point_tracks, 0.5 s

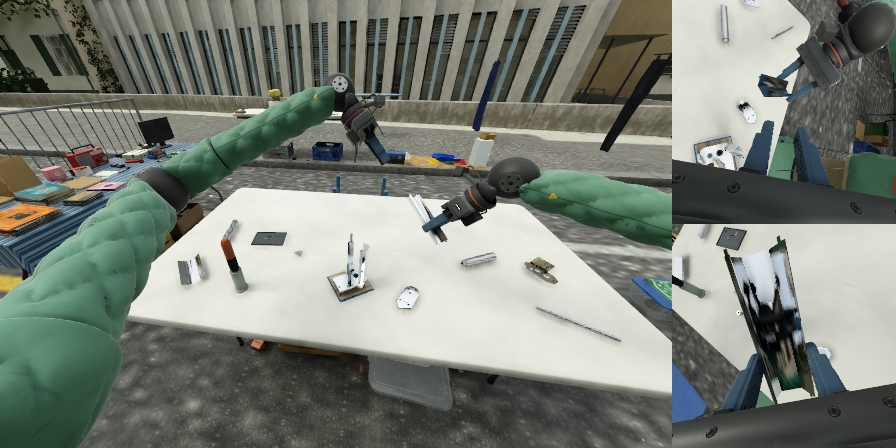R 268 5 620, -49 49 72, 77 -14 62, 47. L 129 -174 603, 59 80 9, -3 14 -99, 24. Base. Camera 662, 0 -83 -56
0: (472.2, 200.4, 0.534)
1: (425.4, 226.6, 0.599)
2: (437.7, 223.0, 0.641)
10: (356.9, 120.7, 0.592)
11: (384.4, 157.0, 0.581)
12: (381.4, 159.5, 0.625)
base: (0.000, 0.000, 0.000)

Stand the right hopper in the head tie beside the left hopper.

0: (461.4, 186.1, 0.514)
1: (413.7, 212.8, 0.580)
2: (420.1, 203.8, 0.620)
10: (356.9, 121.0, 0.592)
11: (384.4, 157.3, 0.582)
12: (381.4, 159.8, 0.625)
